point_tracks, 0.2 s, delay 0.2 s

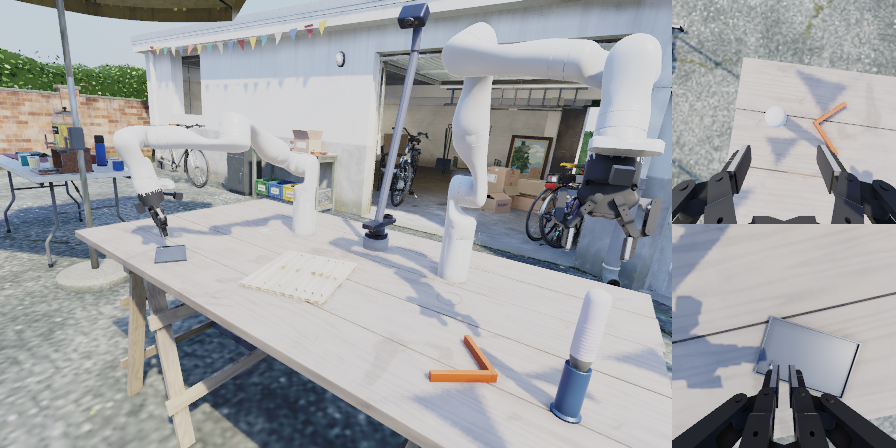R -588 20 1211, 12 90 43, 65 26 -72, 10. L 431 35 588, -22 98 -3, -87 -18 46, 71. Camera 466, 6 -96 -27
0: (150.3, 196.2, 1.160)
1: (160.9, 227.8, 1.222)
2: (163.5, 230.2, 1.201)
10: (610.0, 173.7, 0.592)
11: (563.8, 238.7, 0.609)
12: (630.0, 250.2, 0.567)

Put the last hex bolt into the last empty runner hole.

0: (139.8, 198.7, 1.167)
1: (152.3, 230.1, 1.227)
2: (153.6, 232.6, 1.203)
